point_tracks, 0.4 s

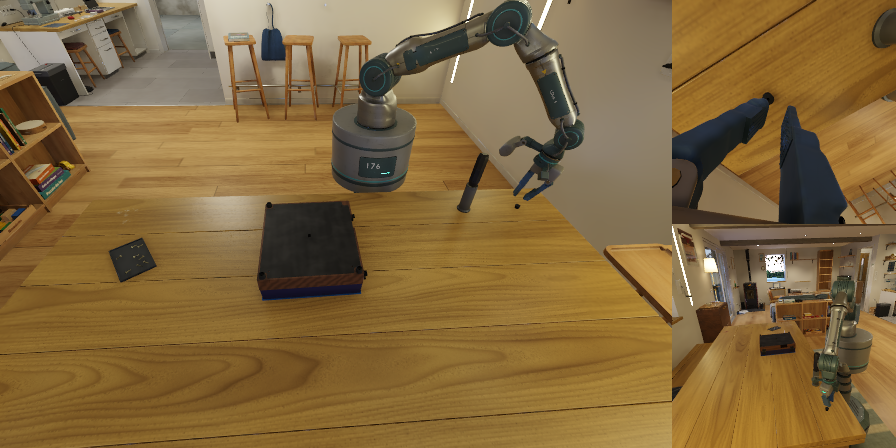R 668 -115 1122, -17 64 75, -74 -59 33, 21. Base. Camera 1467, 2 -75 -67
0: (539.8, 166.0, 1.032)
1: (523.1, 194.7, 1.115)
2: (512.6, 188.5, 1.129)
base: (0.000, 0.000, 0.000)

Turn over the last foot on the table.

0: (536.7, 175.6, 1.039)
1: (520.7, 203.6, 1.122)
2: (510.0, 197.2, 1.136)
